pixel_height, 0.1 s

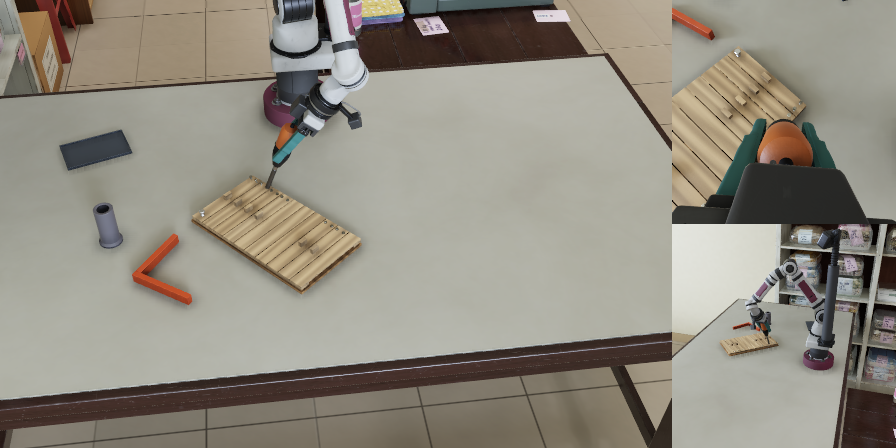R -122 1000 1323, -59 80 8, 6 -6 100, 37. Camera 1130, 0 67 74, 100 1 0

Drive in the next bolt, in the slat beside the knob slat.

R282149129500500507490
